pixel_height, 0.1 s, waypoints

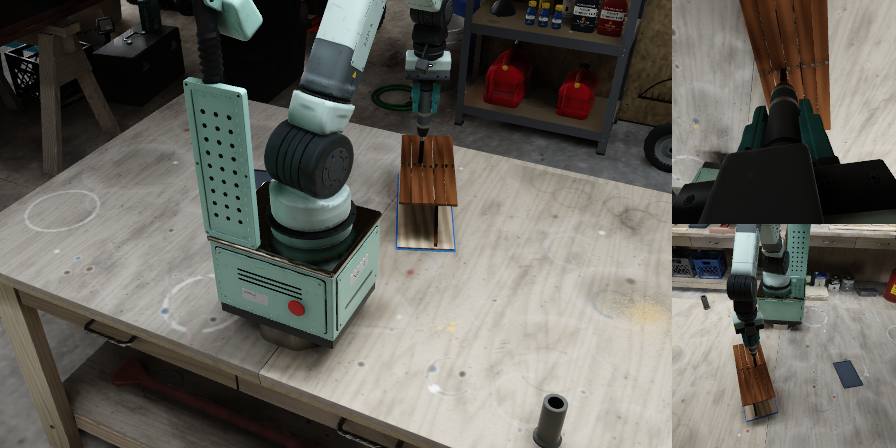R 192 720 1458, -1 100 1, 100 1 -8, 31. Camera 1003, -1 58 81, 100 1 0

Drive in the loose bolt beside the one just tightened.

R424105284499500500469
